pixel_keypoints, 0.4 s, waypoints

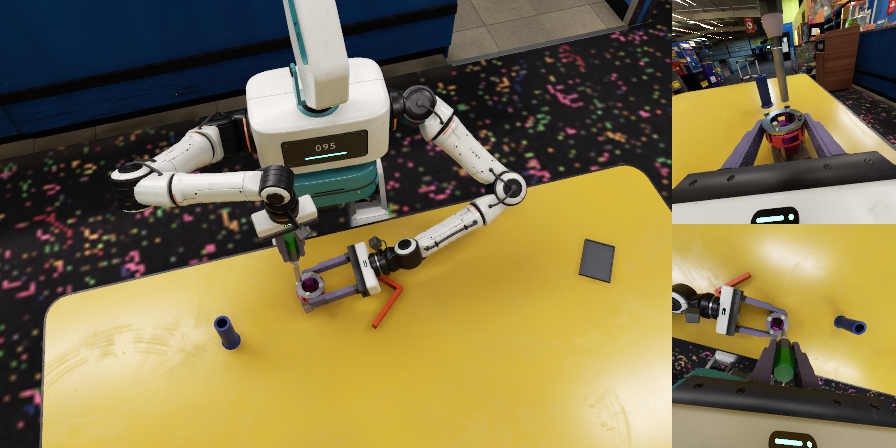R -98 65 1325, 5 54 84, -93 34 -16, 28. L -64 160 1471, -94 33 11, -23 -81 54, 72. Base. Camera 1379, -5 -54 -84

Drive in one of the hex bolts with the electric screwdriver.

R449499502463538501447547502 L518570500470572499478615501 B500500500
